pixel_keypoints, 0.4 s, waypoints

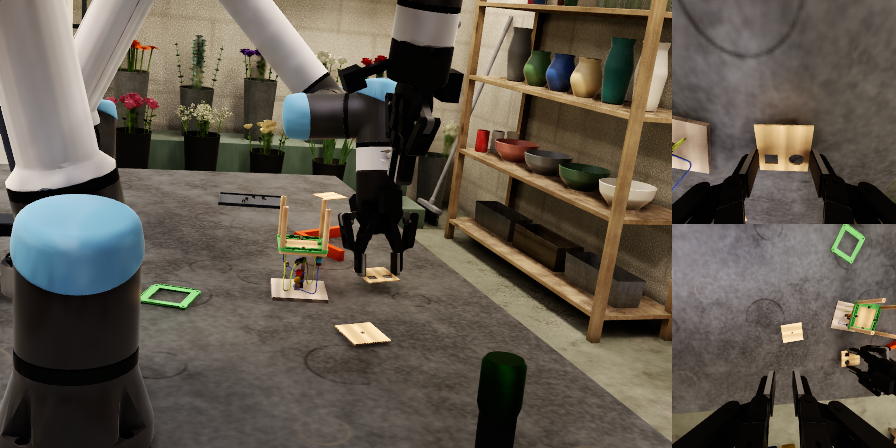R 83 -78 1001, -14 92 36, -27 -38 89, 19. L 70 64 1313, 0 100 3, 92 -1 38, 54. Camera 439, 10 -96 -26

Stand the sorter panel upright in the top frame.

R596261575572377617566349604 L536357523562459492524456495
